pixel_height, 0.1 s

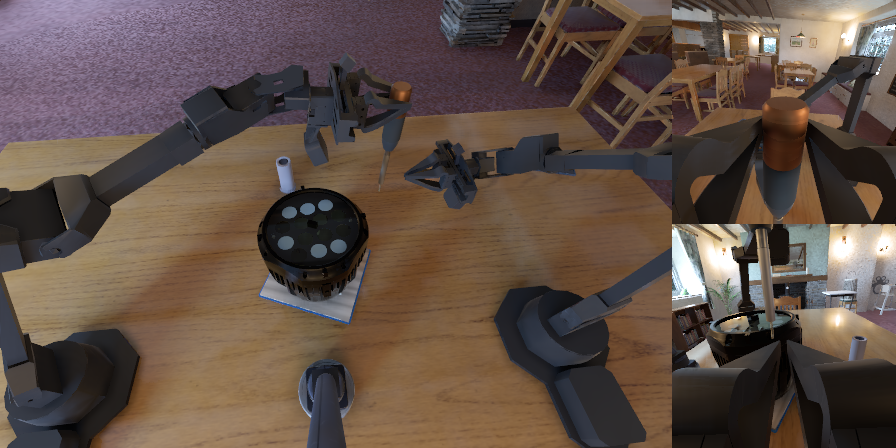R 148 443 440, -98 5 -16, -16 1 99, 5. L 96 264 417, 99 11 10, 10 -1 -99, 30. Head -6 54. Camera 659, 0 81 59, 100 0 0

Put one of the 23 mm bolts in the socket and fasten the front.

R409176215500500500500 L395107402500510500495
